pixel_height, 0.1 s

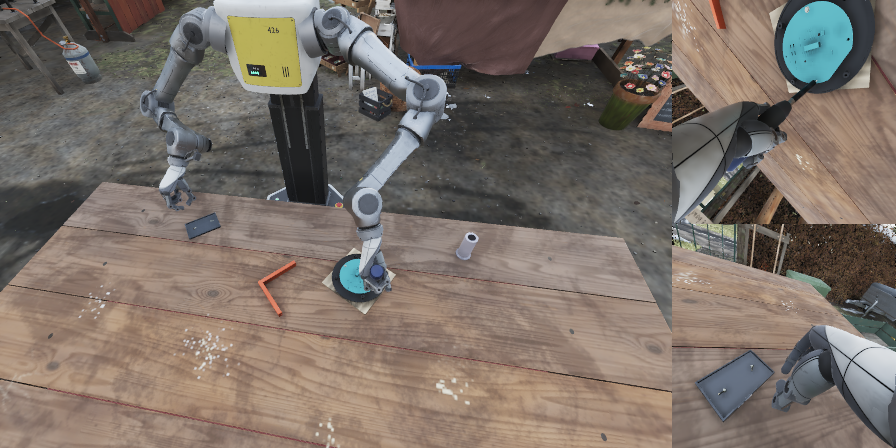R -564 810 747, 19 96 -20, -64 -3 -77, 3, tips 17 37 122, 18 65 124, 7 47 80, -11 44 71. L 141 717 376, 76 44 -49, 63 -68 38, 0, tips 24 -80 122, 25 -83 101, 5 -53 84, -13 -42 79. Base. Camera 870, -2 78 63, 100 2 0

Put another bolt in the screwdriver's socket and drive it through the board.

R185205060500500500501t500500500i500500500m500500500r500500500 L398276158483500503500t504484487i500506499m500500496r500499495 B500500500
